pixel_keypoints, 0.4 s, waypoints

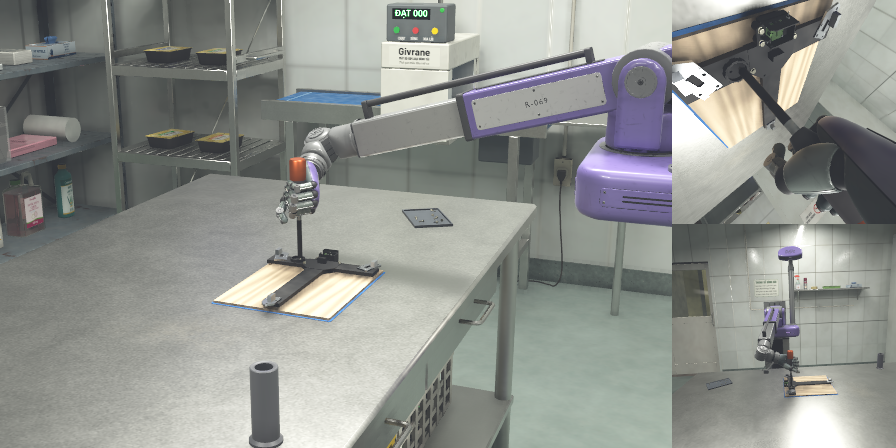R -125 -29 1906, -80 32 -51, 59 59 -55, 0, tips 37 65 102, 19 31 73, 6 29 74, -9 25 70, -21 27 69. Base. Camera 652, -1 -96 -28

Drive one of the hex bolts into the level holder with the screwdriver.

R485451499436475499441483499t497503498i501499494m500500498r500503483l503502481 B500500500
